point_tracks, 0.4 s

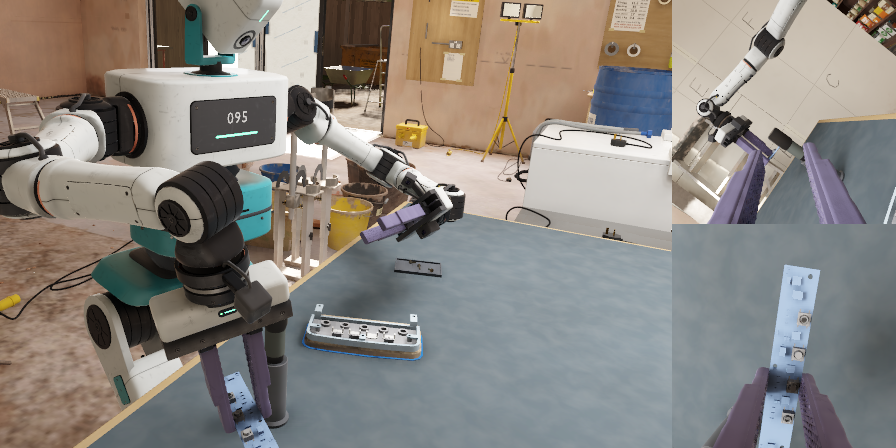R -101 207 654, 8 88 47, -89 28 -35, 30. L 73 11 1070, -65 21 -73, -58 49 66, 39. Base. Camera 566, 6 -94 -33
0: (225.2, 323.4, 0.597)
1: (265.1, 400.8, 0.663)
2: (221.9, 418.5, 0.645)
10: (412.5, 216.0, 1.157)
11: (365.5, 236.8, 1.089)
12: (385.8, 221.1, 1.050)
base: (0.000, 0.000, 0.000)

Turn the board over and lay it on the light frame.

0: (222.5, 254.6, 0.624)
1: (279.0, 314.7, 0.704)
2: (242.9, 333.6, 0.697)
10: (412.4, 216.0, 1.157)
11: (365.5, 236.9, 1.089)
12: (385.8, 221.1, 1.050)
